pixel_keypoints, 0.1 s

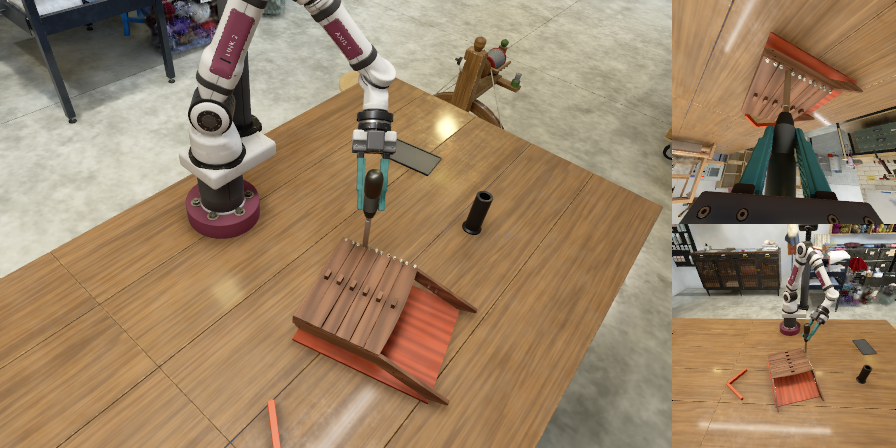R 67 -38 908, -4 100 3, 100 4 2, 29. Camera 829, 8 -69 -72

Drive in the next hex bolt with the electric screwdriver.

R539374503530467501540468501
